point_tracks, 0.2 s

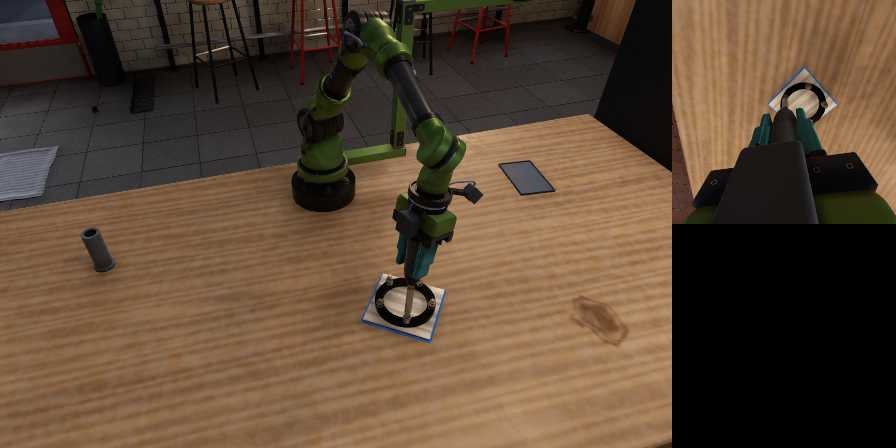R 134 69 845, -10 81 57, -56 -52 64, 34. Camera 782, -2 -76 -65
0: (425.9, 205.2, 0.777)
1: (421.8, 271.5, 0.828)
2: (401.4, 253.7, 0.863)

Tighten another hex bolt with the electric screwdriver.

0: (425.7, 206.4, 0.778)
1: (415.0, 266.8, 0.840)
2: (407.5, 260.2, 0.853)
